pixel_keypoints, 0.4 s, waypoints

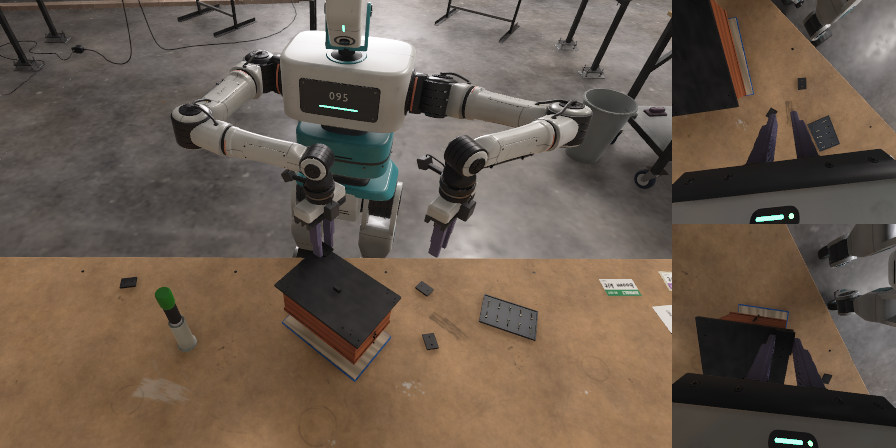R -32 57 1058, 3 72 69, 64 -54 54, 31. L 236 52 965, -2 69 72, 64 -55 54, 24. Base. Camera 1767, 2 -69 -72

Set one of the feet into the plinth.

R484481503482541506492527501 L612477500 B500500500
